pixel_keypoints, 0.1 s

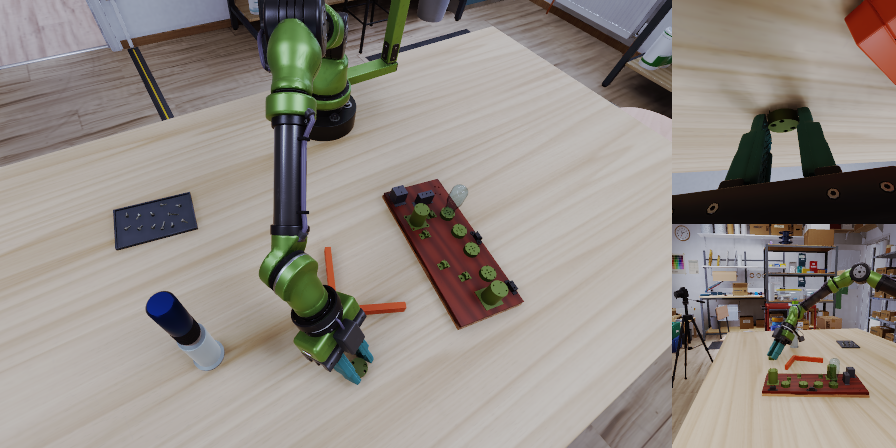R 33 220 540, 42 74 52, 56 -66 49, 28. Camera 588, 7 -56 -83

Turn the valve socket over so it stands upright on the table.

R487636476515711500521694475
